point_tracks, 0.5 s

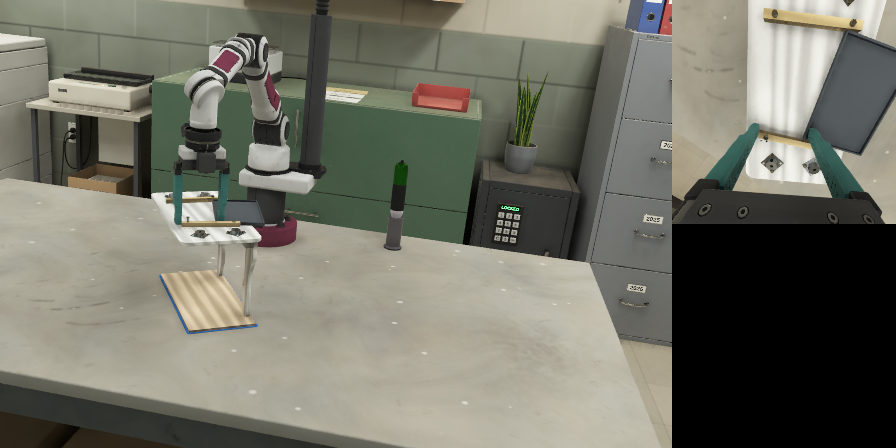R -263 -14 1419, -10 94 32, 91 -5 41, 72. Camera 669, 9 -94 -32
0: (201.0, 155.2, 1.381)
1: (174.9, 216.8, 1.400)
2: (221.9, 214.6, 1.438)

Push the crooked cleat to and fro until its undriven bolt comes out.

0: (201.6, 153.1, 1.380)
1: (173.6, 215.0, 1.398)
2: (224.6, 212.5, 1.440)
